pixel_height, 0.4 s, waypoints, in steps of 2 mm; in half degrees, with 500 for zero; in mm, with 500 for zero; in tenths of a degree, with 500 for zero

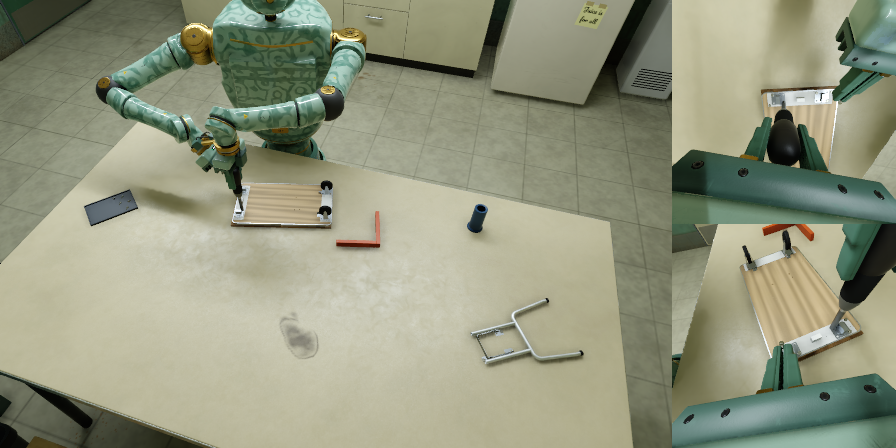R -318 1016 1079, 68 70 -21, -24 -5 -97, 2. L -293 945 976, 0 100 0, 30 0 95, 34. Base. Camera 1854, 0 76 65, 100 -1 0

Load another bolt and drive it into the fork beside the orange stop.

R261174411500505483503 L234181452500500501490
